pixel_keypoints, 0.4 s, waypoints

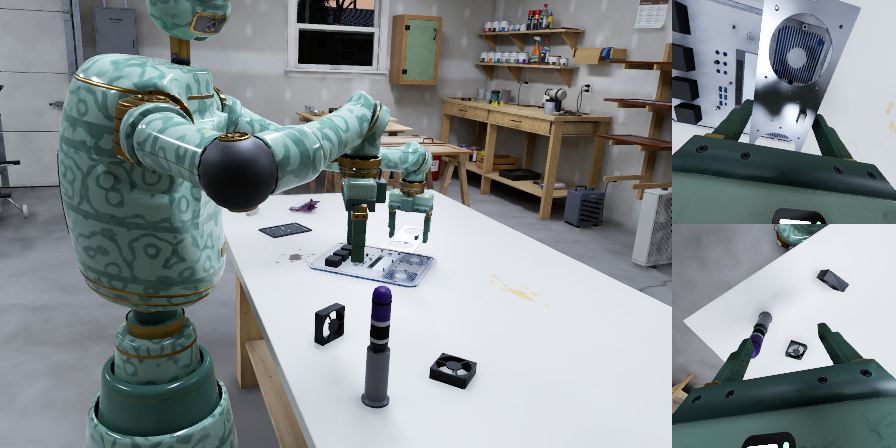R 33 35 964, -4 96 29, -5 -29 96, 90. L 196 31 1543, -4 96 28, 92 14 -36, 82. Base. Camera 557, 4 -96 -28

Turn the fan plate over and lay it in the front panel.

R522426500 L573476509586543510554536508 B500500500
